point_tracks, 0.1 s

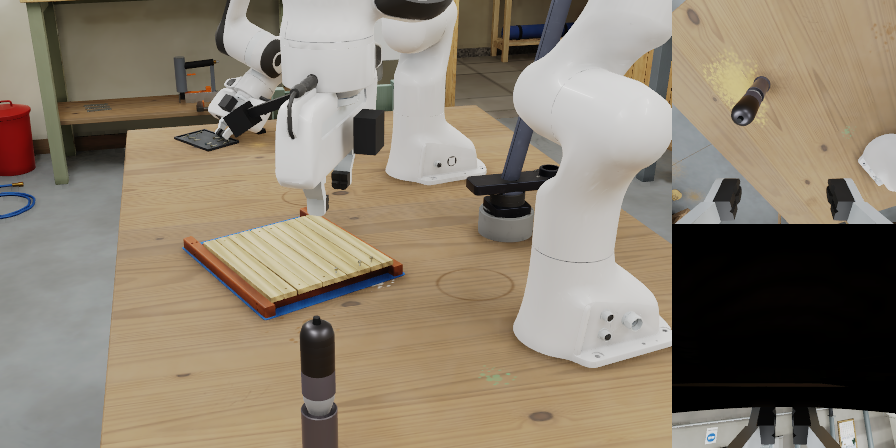R -284 -230 2051, -56 81 -17, 65 30 -70, 11. L -6 -36 825, 2 92 40, 31 -38 87, 60. Camera 625, -2 -92 -40
0: (249.8, 94.3, 2.072)
1: (219.0, 130.4, 2.062)
2: (225.8, 133.1, 2.040)
10: (326.9, 70.1, 0.777)
11: (341.2, 174.6, 0.860)
12: (316.1, 201.7, 0.790)

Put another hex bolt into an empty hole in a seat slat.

0: (249.7, 95.4, 2.072)
1: (218.8, 131.4, 2.063)
2: (225.6, 134.1, 2.041)
10: (326.7, 69.9, 0.778)
11: (341.0, 174.5, 0.860)
12: (315.8, 201.5, 0.791)
